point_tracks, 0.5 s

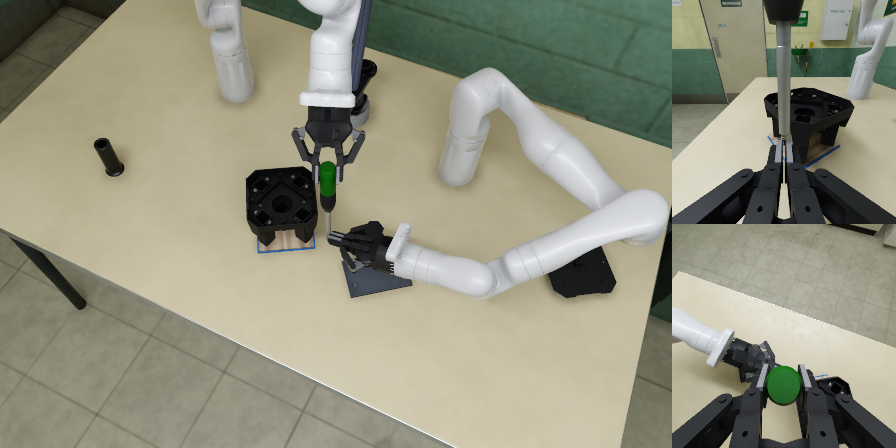R -15 -98 1071, -3 89 45, -100 -5 4, 31. L 5 34 1262, -88 -25 40, 43 -77 47, 2. Camera 1987, 1 -52 -85
0: (328.5, 105.6, 1.017)
1: (340.5, 170.3, 1.070)
2: (313.1, 168.9, 1.072)
10: (387.9, 253.6, 1.214)
11: (339.3, 234.6, 1.267)
12: (335.0, 242.4, 1.256)

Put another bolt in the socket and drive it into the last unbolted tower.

0: (328.5, 105.1, 1.016)
1: (332.2, 169.5, 1.070)
2: (321.4, 168.9, 1.070)
10: (388.4, 252.5, 1.211)
11: (339.5, 233.8, 1.263)
12: (335.6, 241.0, 1.254)
